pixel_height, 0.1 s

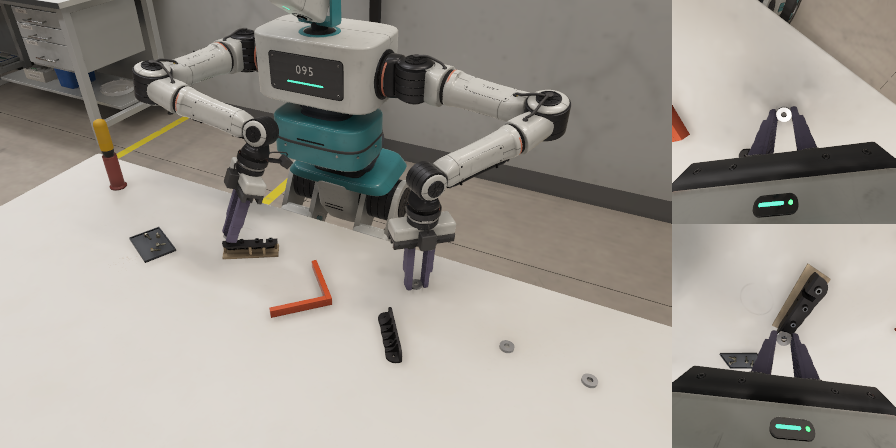R -259 739 986, -35 92 -15, 39 0 -92, 26. L 163 787 863, 0 100 0, 98 0 21, 26. Base. Camera 799, -1 59 81, 100 2 0

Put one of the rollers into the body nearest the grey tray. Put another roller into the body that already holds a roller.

R230233058500500500490 L415281012500500500490 B500500500
